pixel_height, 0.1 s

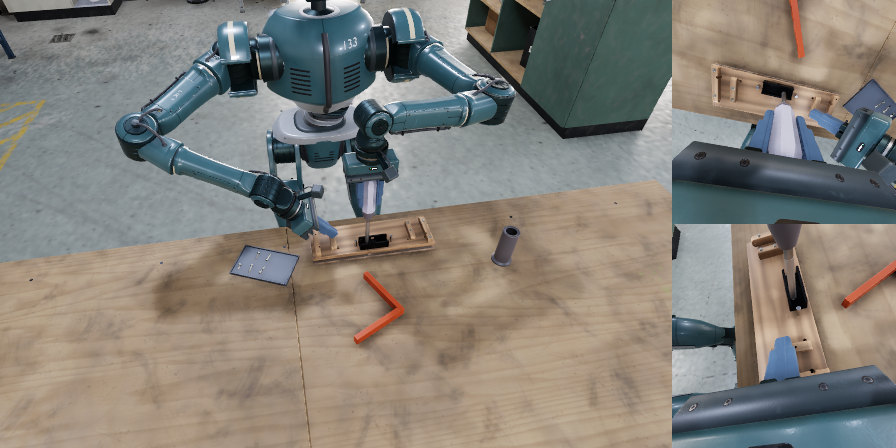R -27 765 746, 67 74 10, 16 -1 -99, 0. L 62 648 732, 0 100 0, -99 0 -16, 29. Base. Camera 819, -1 70 71, 100 2 0

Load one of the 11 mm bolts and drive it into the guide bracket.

R331232052500500501500 L368200167500500500471 B500500500
